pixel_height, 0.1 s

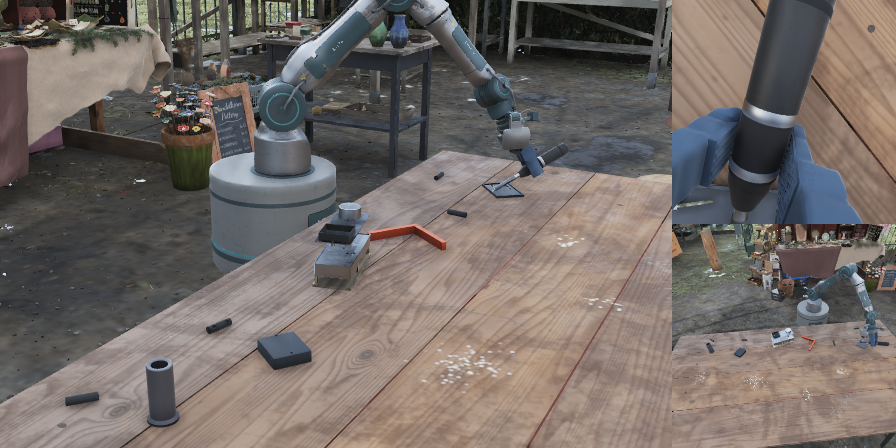R 545 639 2166, 51 85 -13, 6 -18 -98, 30. Base. Camera 703, 0 34 94, 100 -1 0

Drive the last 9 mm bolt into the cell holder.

R537166075500500501470 B500500500
